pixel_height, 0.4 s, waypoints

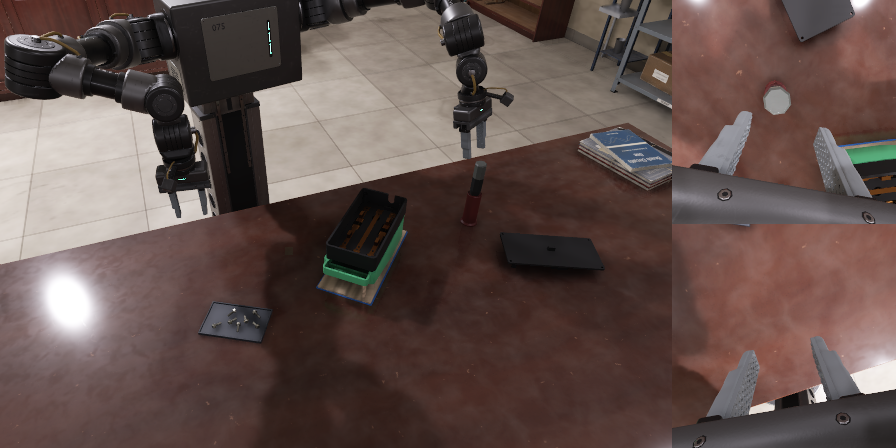R -344 741 939, 0 100 0, -98 0 -19, 50. L 357 684 1124, 17 97 -16, -67 -1 -74, 60. Base. Camera 922, 0 64 77, 100 0 0

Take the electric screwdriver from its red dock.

R190209181 L477149231501505499500 B500500500
